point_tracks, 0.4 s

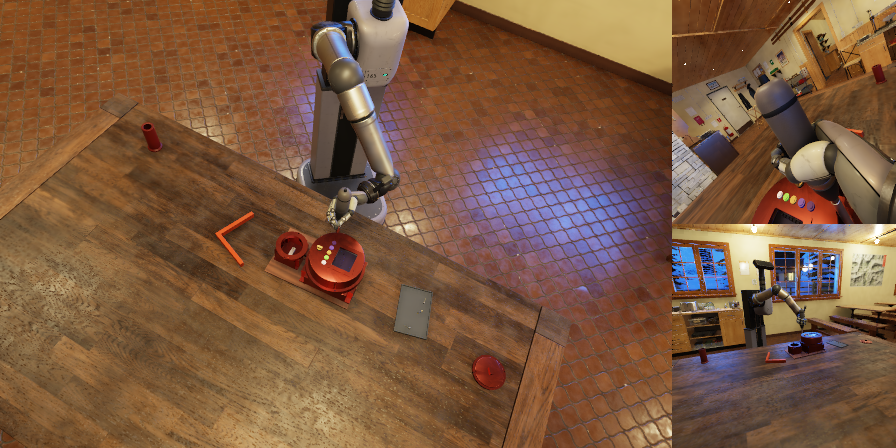R 6 -1 1113, -26 88 -39, -96 -25 7, 0, tips 14 40 101, 18 46 104, 4 45 103, -11 43 102. Base. Camera 1168, 10 -51 -85
0: (348.5, 183.7, 1.160)
1: (340.9, 223.7, 1.113)
2: (333.5, 221.7, 1.114)
3: (0.014, 0.040, 0.101)
4: (0.018, 0.046, 0.104)
5: (0.004, 0.045, 0.103)
6: (-0.011, 0.043, 0.102)
base: (0.000, 0.000, 0.000)

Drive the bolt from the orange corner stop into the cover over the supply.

0: (348.5, 184.2, 1.163)
1: (340.8, 224.0, 1.115)
2: (333.5, 222.1, 1.117)
3: (0.020, 0.063, 0.088)
4: (0.016, 0.028, 0.095)
5: (0.004, 0.040, 0.101)
6: (-0.010, 0.041, 0.101)
